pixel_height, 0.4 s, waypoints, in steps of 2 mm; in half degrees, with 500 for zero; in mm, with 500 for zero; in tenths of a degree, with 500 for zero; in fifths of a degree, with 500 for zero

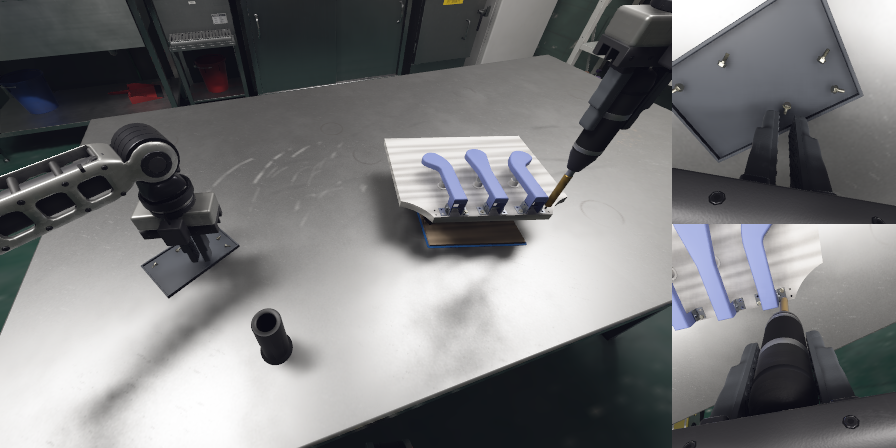R 362 204 372, 0 100 -1, 100 0 4, 37. L -240 432 318, 0 100 -1, 99 0 12, 11. Base. Head -4 48. Camera 1223, 0 74 67, 100 0 0

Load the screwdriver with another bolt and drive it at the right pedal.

R604121507501500500490 L203251390 B500500500 E499500
